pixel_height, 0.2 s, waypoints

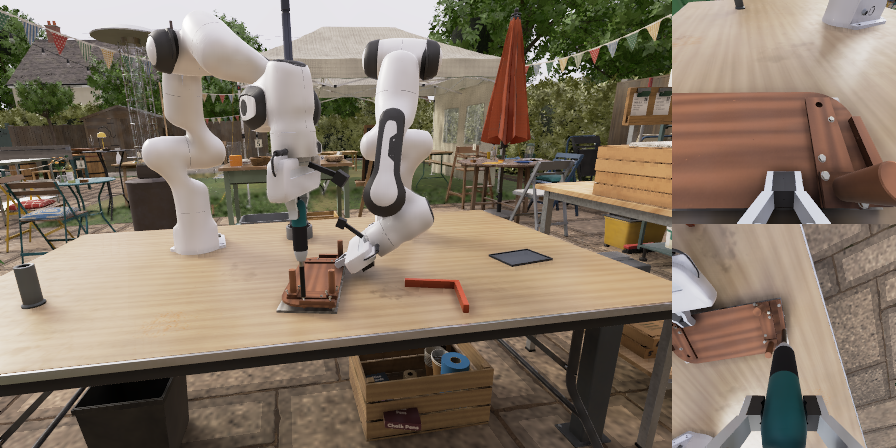R -82 150 705, 1 100 0, -26 0 -97, 31. L 0 346 916, -85 52 8, 10 1 99, 0. Camera 380, -1 25 97, 100 3 0

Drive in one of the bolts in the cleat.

R298210229500500500490 L339263029500500499501
